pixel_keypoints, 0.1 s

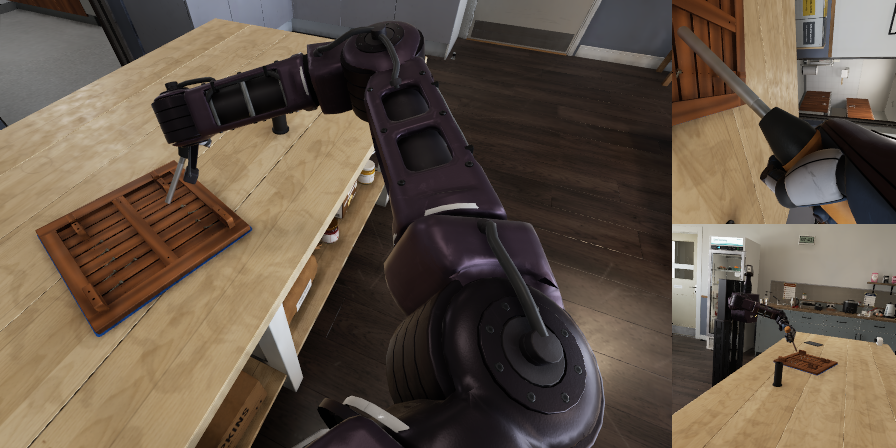R -240 -171 620, 29 -6 96, -91 -34 25, 0, tips 29 48 89, 17 30 69, 5 29 69, -7 23 64, -17 25 65. Base. Head -51 50. Camera 1288, 0 -64 -77

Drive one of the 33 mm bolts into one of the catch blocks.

R319364498374400497367396499t498514491i500506474m500508473r499511474l499507473 B500500500
